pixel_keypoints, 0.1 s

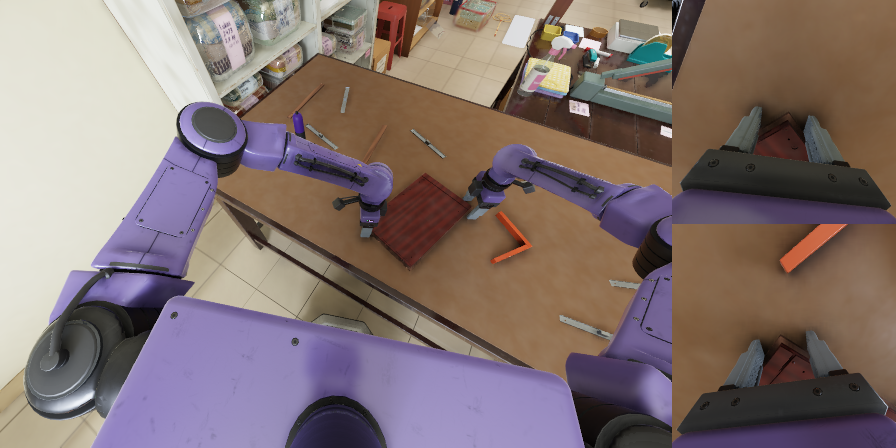R 441 -56 745, 0 47 88, -6 88 -47, 60. L 92 0 715, 0 47 88, 5 -88 47, 61. Base. Camera 642, 0 -48 -88

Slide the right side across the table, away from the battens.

R656446483629467483635495488 L535486466529501469530533473
